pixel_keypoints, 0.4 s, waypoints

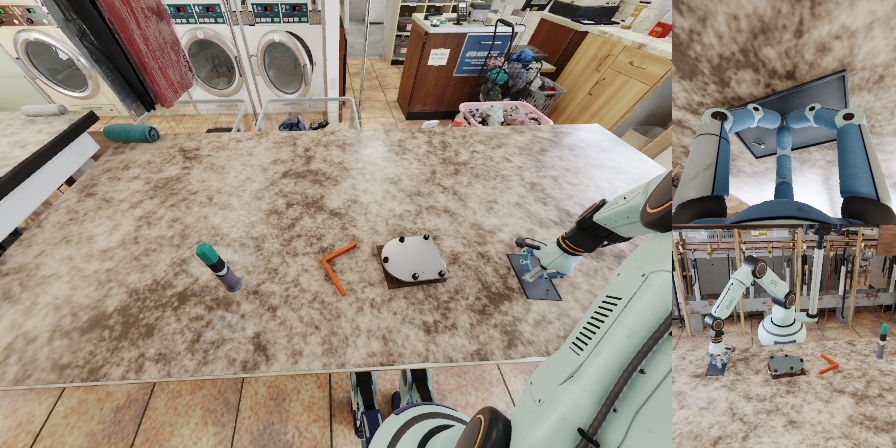R 583 151 677, 0 63 78, 81 -46 37, 11, tips 0 -13 132, 12 7 133, -12 7 133. Base. Camera 639, 0 -62 -78

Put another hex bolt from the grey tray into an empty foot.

R719544509687577510691572505t500500500i500500500m500500500 B500500500
